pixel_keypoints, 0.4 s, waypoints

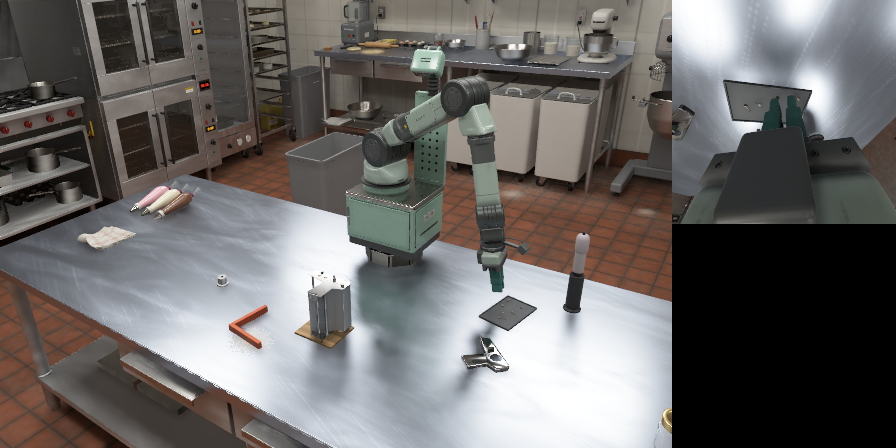R 465 178 1649, 20 91 37, 45 -42 79, 11. Camera 947, -4 -90 -43

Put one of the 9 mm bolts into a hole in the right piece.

R664540488667597495665590492
